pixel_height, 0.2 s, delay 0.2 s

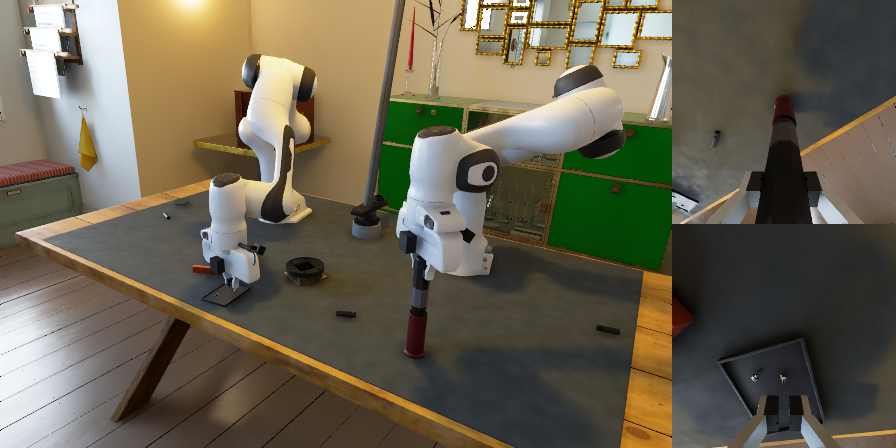R -260 599 1140, 0 100 0, 73 0 -68, 8. L 189 430 895, -1 100 -1, 33 -1 -95, 32. Camera 633, 1 35 94, 100 -3 0

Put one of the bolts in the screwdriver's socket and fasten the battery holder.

R230285022500500500501 L422267204501500500469
